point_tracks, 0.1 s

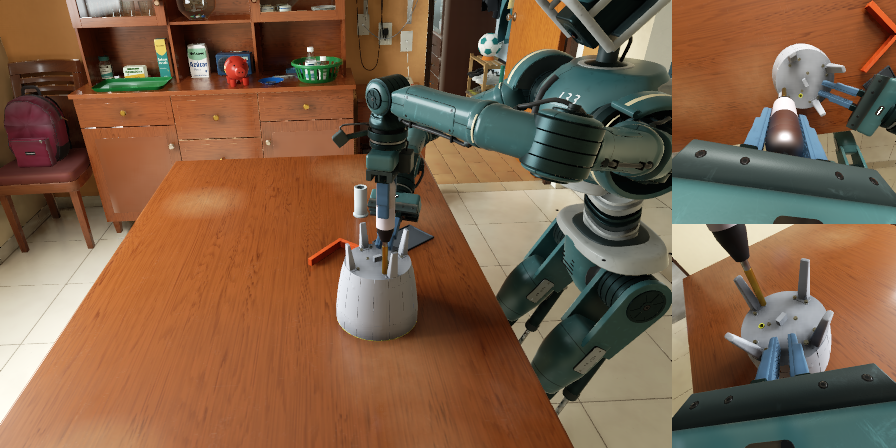R 106 42 1084, -28 87 -40, -94 -15 32, 13. L 95 -33 932, 3 88 48, 35 -46 82, 36. Base. Camera 716, -3 -88 -48
0: (396.2, 195.3, 1.133)
1: (390.8, 243.3, 1.079)
2: (376.3, 240.9, 1.090)
10: (386.7, 144.4, 0.874)
11: (389.5, 199.3, 0.954)
12: (381.6, 212.2, 0.909)
base: (0.000, 0.000, 0.000)

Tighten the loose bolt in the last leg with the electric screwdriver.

0: (396.1, 196.4, 1.134)
1: (390.8, 244.7, 1.082)
2: (376.3, 242.2, 1.092)
10: (386.7, 144.0, 0.873)
11: (387.1, 202.7, 0.939)
12: (384.2, 207.5, 0.923)
